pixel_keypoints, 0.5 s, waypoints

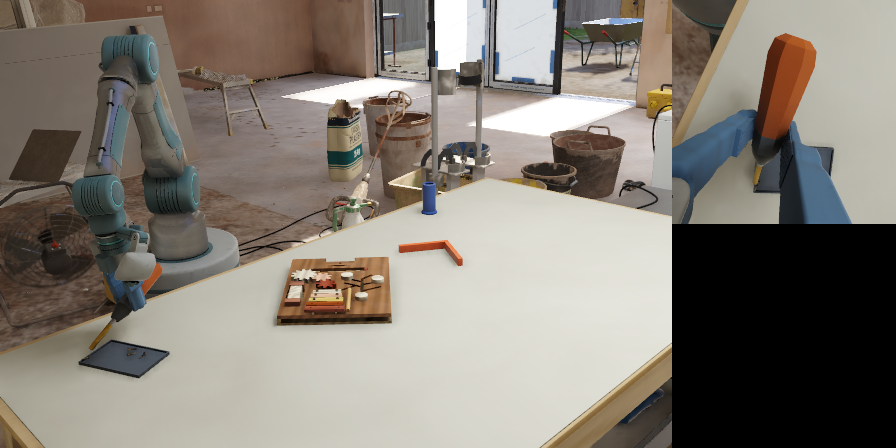R -412 161 1496, 16 87 47, 80 16 -57, 33. Base. Camera 713, -5 -94 -34

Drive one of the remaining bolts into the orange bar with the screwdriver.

R285545499296616497309621502
